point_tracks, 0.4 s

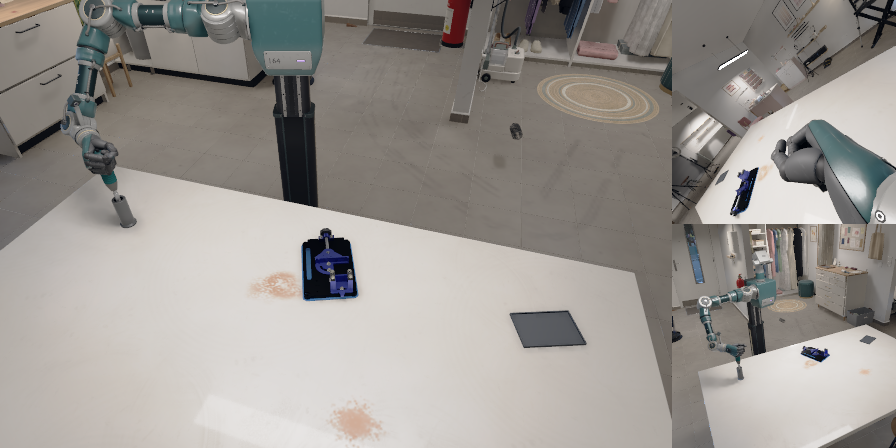R -569 -169 1158, 96 26 -4, -21 68 -70, 0, tips 35 65 102, 21 42 64, 6 37 68, -9 30 67, -20 28 67. Base. Camera 886, 0 -75 -66
0: (78.7, 148.0, 1.162)
1: (123.3, 157.3, 1.165)
2: (119.2, 161.7, 1.151)
3: (0.035, 0.065, 0.102)
4: (0.021, 0.042, 0.064)
5: (0.006, 0.037, 0.068)
6: (-0.009, 0.030, 0.067)
7: (-0.020, 0.028, 0.067)
base: (0.000, 0.000, 0.000)

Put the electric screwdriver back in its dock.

0: (82.3, 155.5, 1.178)
1: (126.3, 165.0, 1.181)
2: (122.3, 169.4, 1.167)
5: (0.005, 0.042, 0.056)
6: (-0.011, 0.043, 0.050)
7: (-0.022, 0.038, 0.047)
